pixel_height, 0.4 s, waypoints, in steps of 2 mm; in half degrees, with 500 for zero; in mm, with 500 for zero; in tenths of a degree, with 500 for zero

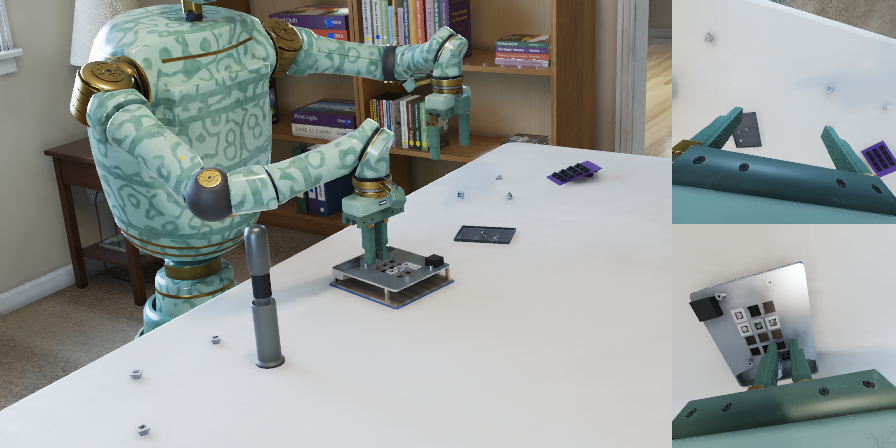R 21 652 1633, -2 100 2, -74 0 -67, 16. L 201 561 1996, 0 100 0, 61 0 79, 110. Base. Camera 1476, -3 34 94, 100 8 0

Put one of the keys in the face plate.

R378258408500499498496 L449146458500500500500 B500500500
